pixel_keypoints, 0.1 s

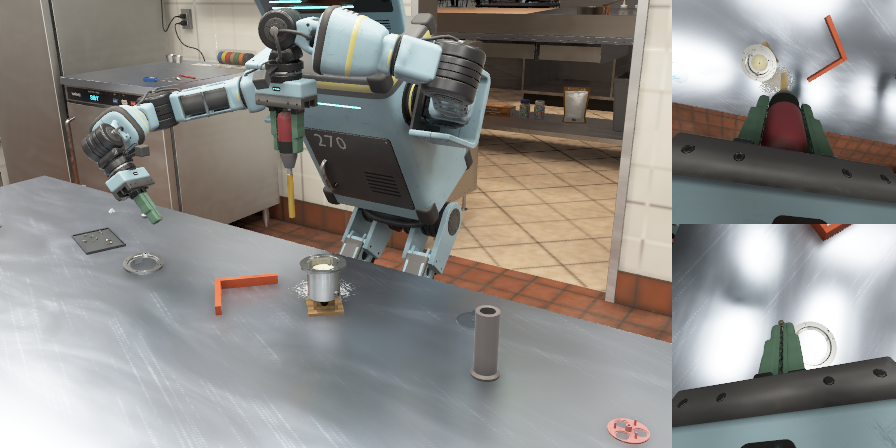R -414 -15 1616, 58 82 0, -24 17 -95, 2. L -88 -147 1311, 3 94 34, -79 -19 58, 36. Base. Camera 630, -3 -94 -34

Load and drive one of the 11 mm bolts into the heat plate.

R303428491340483481336485485 L434271523429365520447369525 B500500500
